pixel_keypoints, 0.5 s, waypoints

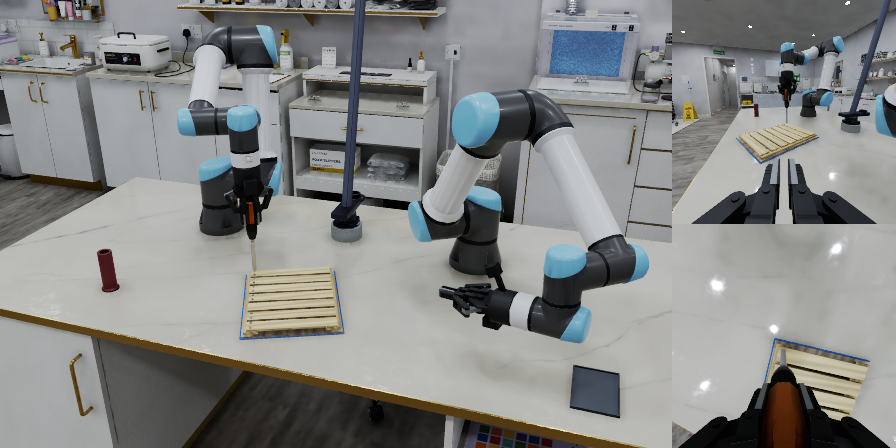R -232 -20 1795, 3 92 39, 95 -15 27, 30. L 258 155 1474, -82 -17 55, 57 -34 74, 8. Camera 905, -2 -91 -41

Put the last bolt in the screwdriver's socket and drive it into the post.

R411429502408494503422490502 L664621500617596502609606498
